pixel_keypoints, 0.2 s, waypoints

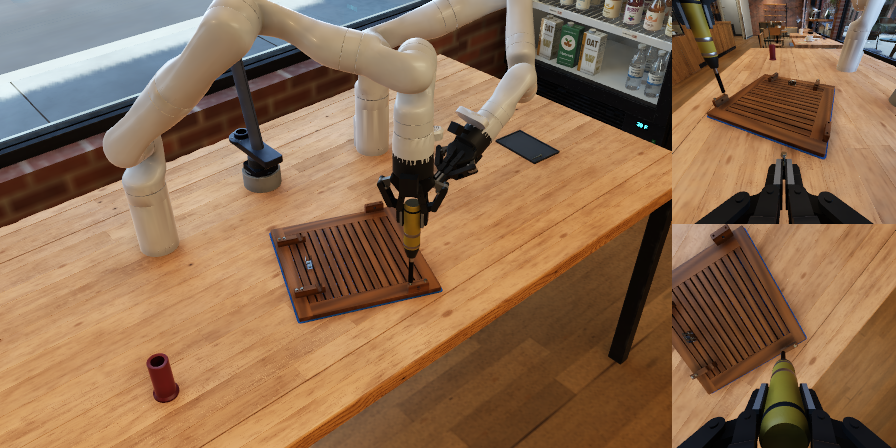R 147 -18 1327, 6 79 61, 96 11 -24, 33. L 246 -107 1633, -65 75 -8, -62 -47 64, 2. Camera 1770, -4 -79 -61

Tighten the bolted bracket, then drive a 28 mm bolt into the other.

R575407500563483499585487501 L630381493595433489599437492
